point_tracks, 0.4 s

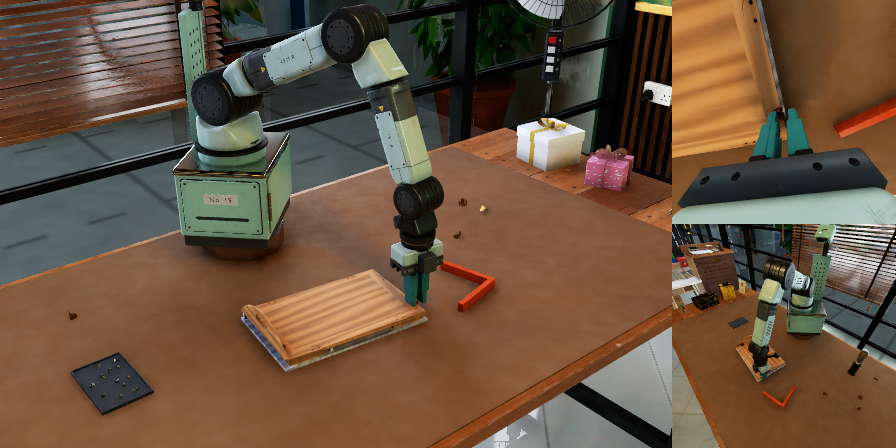R 161 147 1570, 2 89 45, 87 -24 43, 14. Camera 875, -2 -89 -45
0: (416.2, 243.6, 1.516)
1: (407.7, 298.1, 1.563)
2: (421.6, 293.4, 1.577)

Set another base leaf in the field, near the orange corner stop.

0: (416.5, 243.0, 1.516)
1: (407.8, 297.7, 1.563)
2: (422.2, 292.8, 1.578)
